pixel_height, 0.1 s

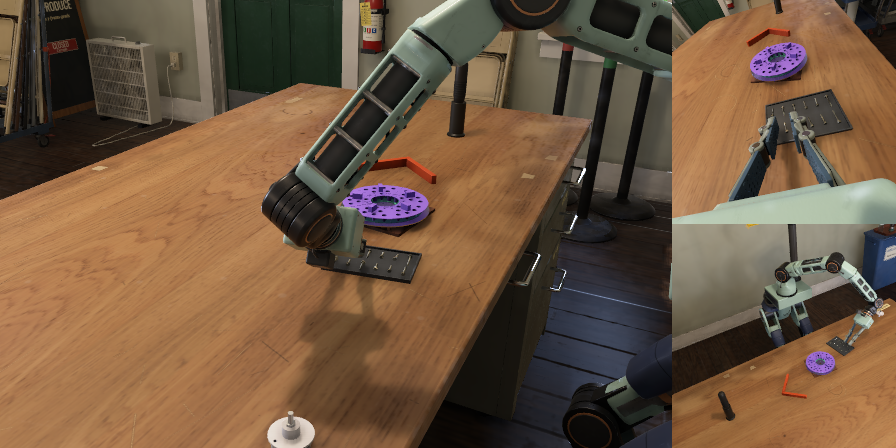R 21 465 910, 22 58 79, 96 0 -28, 22. Base. Camera 509, 0 42 91, 100 -1 0

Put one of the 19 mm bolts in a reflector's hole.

R346246043500500500495 B500500500
